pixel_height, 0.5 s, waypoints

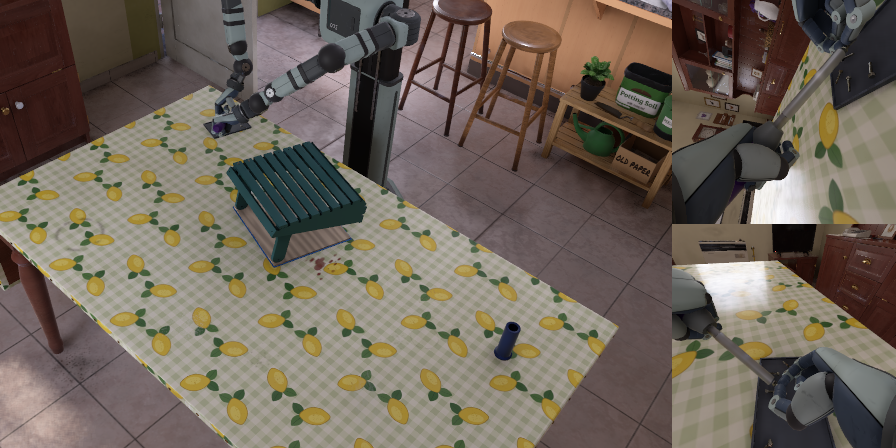R -292 1411 2007, 27 74 -61, -96 27 -10, 0, tips 15 34 90, 16 44 91, 6 38 53, -8 36 47. L -310 1389 1862, -29 90 -33, 95 23 -23, 0, tips 29 -52 87, 16 -30 59, 5 -29 59, -8 -26 55. Base. Camera 1449, 5 69 73, 100 -7 0

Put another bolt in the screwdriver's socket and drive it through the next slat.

R227119041t502513493i504484486m500500500r500500500 L216138061t499498499i501492488m500491490r499491488 B500500500
